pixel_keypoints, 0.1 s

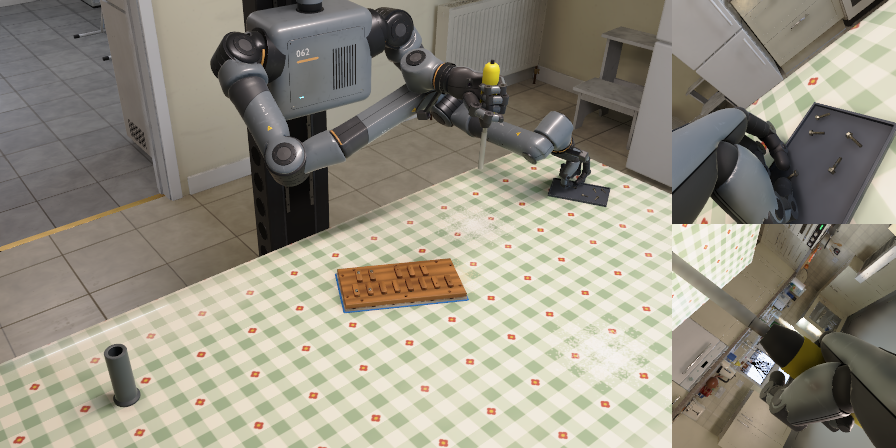R 316 -220 1359, 18 55 -81, 98 -10 16, 0, tips 38 58 105, 24 36 71, 6 36 70, -12 32 64. L 630 -103 1862, 2 84 54, -76 37 -54, 0, tips 17 -35 107, 25 -58 109, 6 -44 75, -13 -40 67. Base. Camera 950, -2 -84 -55

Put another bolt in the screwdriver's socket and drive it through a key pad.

R639294500655331500664329500t499504498i500507486m501510488r500512490 L740384502731445503734443501t500500500i500500500m500500500r500500500 B500500500
